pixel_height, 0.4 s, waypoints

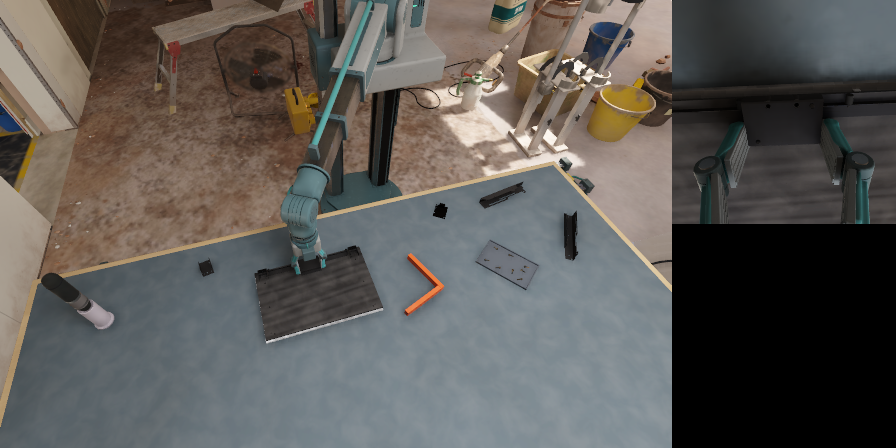R -98 874 530, 2 100 -4, 96 -1 27, 58. Base. Camera 909, -2 79 61, 100 3 0

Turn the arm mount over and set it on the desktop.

R309265034500500500514
